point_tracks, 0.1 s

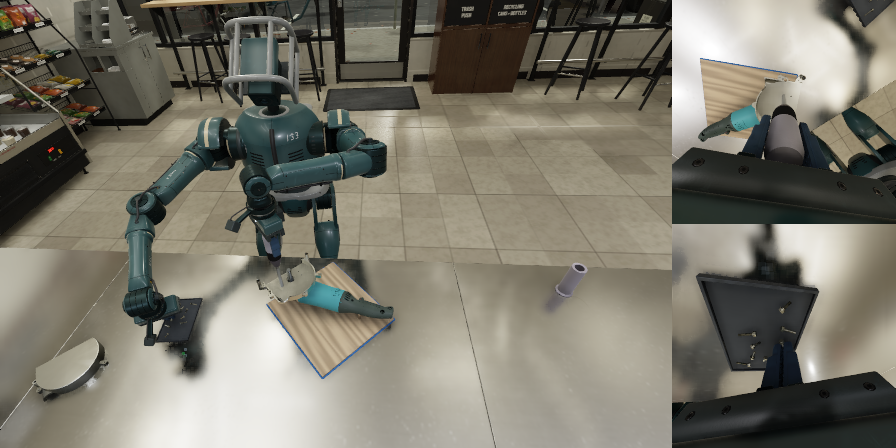R -511 282 987, -12 42 90, -92 29 -26, 2. L -170 61 854, 5 75 66, -56 -53 64, 38. Base. Camera 1618, -6 -74 -67
0: (153.6, 307.7, 0.879)
1: (172.6, 313.4, 0.990)
2: (165.0, 316.0, 0.984)
10: (262.2, 211.0, 0.775)
11: (266.6, 239.7, 0.872)
12: (276.1, 252.1, 0.836)
base: (0.000, 0.000, 0.000)

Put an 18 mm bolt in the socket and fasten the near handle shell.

0: (151.3, 303.6, 0.869)
1: (171.1, 310.2, 0.980)
2: (163.2, 313.1, 0.974)
10: (262.5, 212.8, 0.779)
11: (270.1, 245.0, 0.865)
12: (273.3, 249.4, 0.852)
